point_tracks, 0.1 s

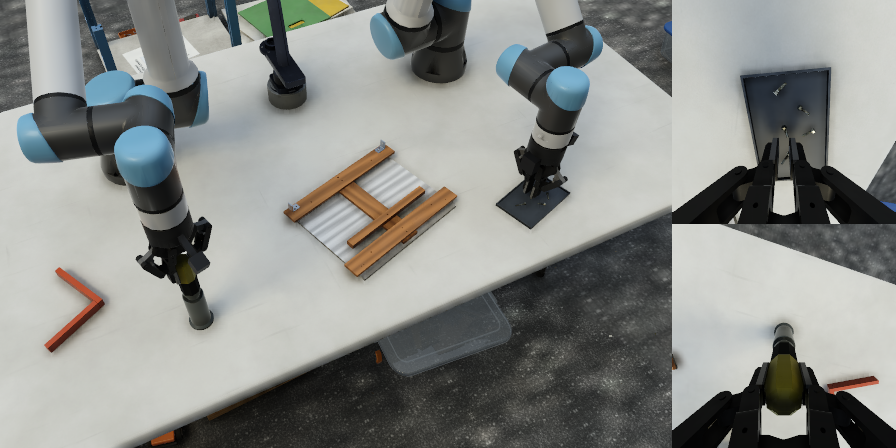R -265 74 1082, 1 62 78, -75 52 -41, 32. L 433 -83 1374, 1 62 78, 62 61 -49, 11. Camera 1073, -1 -62 -78
0: (167.1, 222.6, 0.988)
1: (194.8, 257.6, 1.093)
2: (169.3, 274.1, 1.072)
10: (545.8, 146.0, 1.280)
11: (537.5, 189.3, 1.366)
12: (526.5, 181.0, 1.381)

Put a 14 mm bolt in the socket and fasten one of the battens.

0: (167.1, 223.1, 0.989)
1: (192.5, 259.5, 1.091)
2: (171.8, 272.8, 1.074)
10: (545.4, 147.7, 1.282)
11: (537.2, 190.8, 1.369)
12: (526.1, 182.6, 1.384)
